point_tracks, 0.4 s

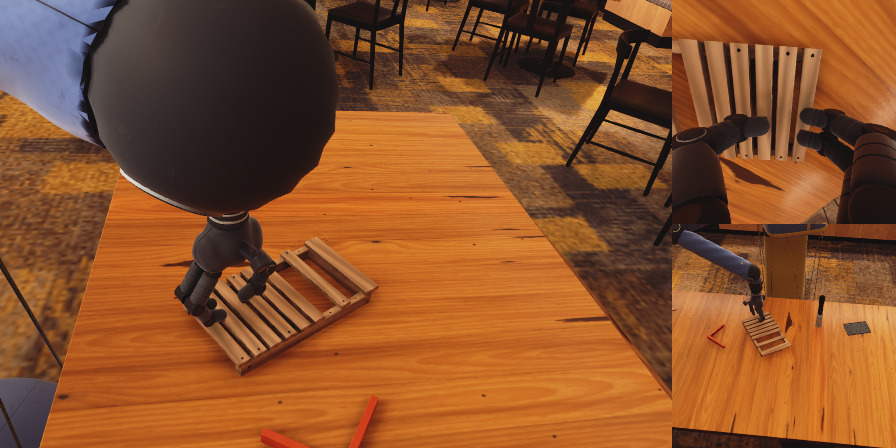R -175 135 889, -10 80 59, -74 33 -58, 34, tips 0 -29 159, 15 28 161, -15 27 160. Base. Camera 708, 10 -81 -58
0: (227.9, 248.5, 0.818)
1: (242.7, 298.2, 0.904)
2: (214.9, 311.9, 0.873)
3: (0.000, -0.029, 0.159)
4: (0.015, 0.028, 0.161)
5: (-0.015, 0.027, 0.160)
base: (0.000, 0.000, 0.000)

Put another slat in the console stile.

0: (227.7, 246.2, 0.800)
1: (242.8, 297.2, 0.886)
2: (214.5, 311.0, 0.855)
